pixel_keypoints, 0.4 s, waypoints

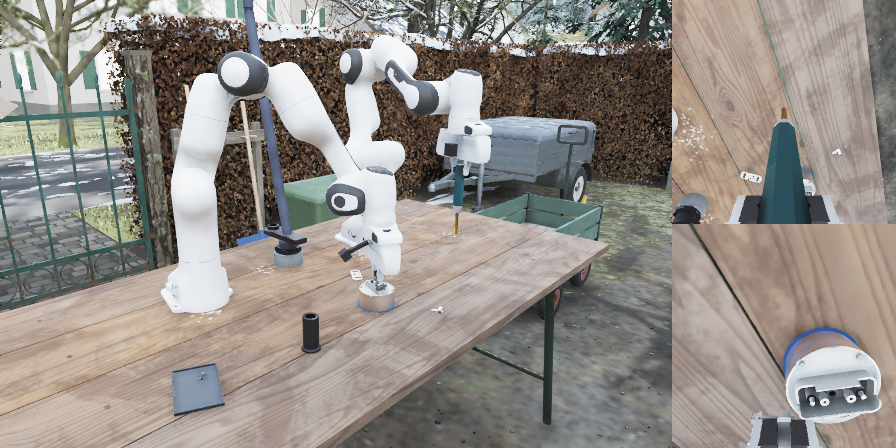R 113 134 1283, 2 95 30, -28 -28 92, 7. L 374 -163 1446, 0 96 29, 44 26 -86, 28. Camera 1387, 0 -95 -30

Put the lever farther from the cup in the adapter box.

R543514531545578534541574527 L625358500624419508620417491
